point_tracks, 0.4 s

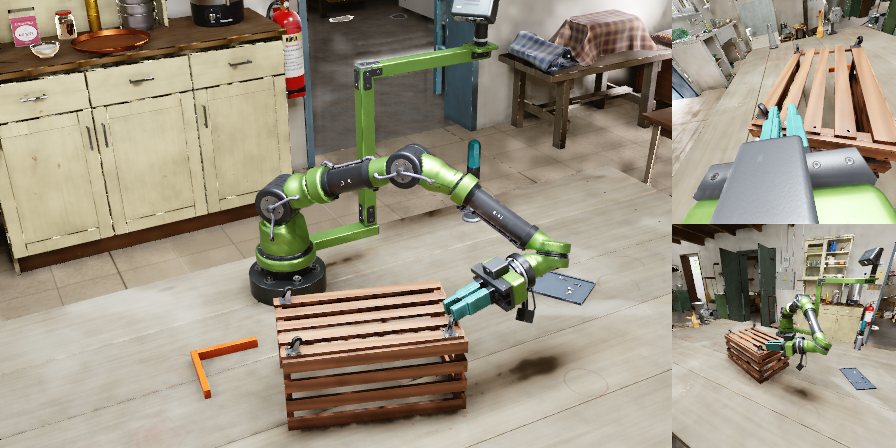R 206 147 1466, -86 43 -29, -46 -38 80, 12. Camera 981, -4 -89 -46
0: (508.3, 276.8, 1.501)
1: (458.7, 311.9, 1.453)
2: (448.1, 303.4, 1.479)

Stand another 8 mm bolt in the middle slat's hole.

0: (508.0, 268.1, 1.492)
1: (458.0, 303.2, 1.444)
2: (447.3, 294.8, 1.469)
